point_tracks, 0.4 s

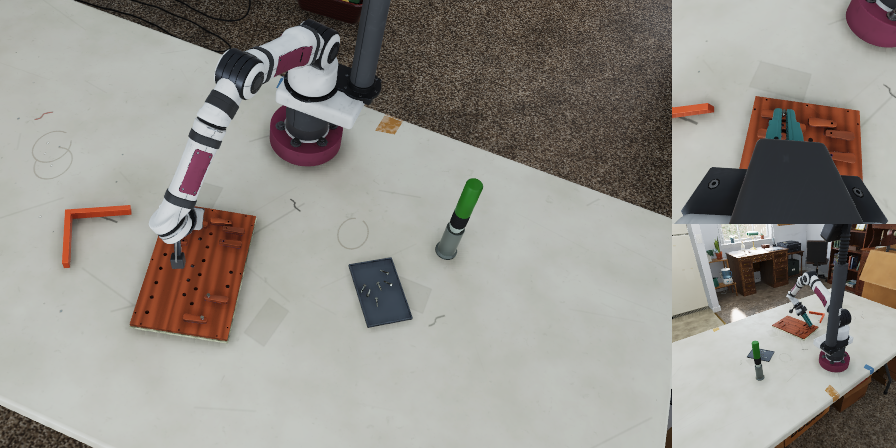R -303 -25 1454, -7 -10 99, 99 12 8, 6. Camera 1255, 11 -57 -82
0: (180.2, 215.8, 1.335)
1: (182.5, 209.9, 1.453)
2: (195.2, 211.5, 1.455)

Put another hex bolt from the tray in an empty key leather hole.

0: (180.4, 216.5, 1.338)
1: (184.2, 210.9, 1.456)
2: (193.9, 212.0, 1.458)
